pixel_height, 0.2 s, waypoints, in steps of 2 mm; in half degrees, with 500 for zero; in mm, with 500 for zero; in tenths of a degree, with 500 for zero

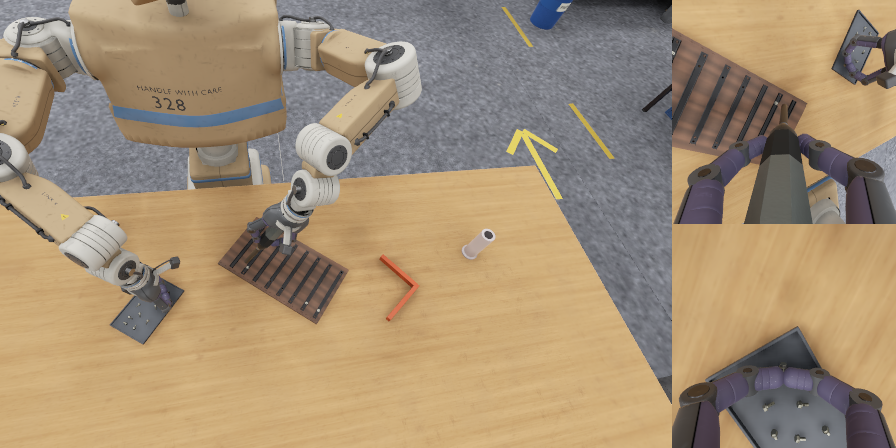R -322 872 263, 10 99 6, 53 0 -85, 0, tips 0 -8 129, 0 6 130. L -75 704 347, -42 91 -1, -91 -42 -3, 23, tips 0 19 145, 0 -21 146. Base. Camera 1637, 11 86 49, 99 -12 0

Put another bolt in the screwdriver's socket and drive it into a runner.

R164292388t500502499i500494497 L265239467500500499484t500479491i500535482 B500500500
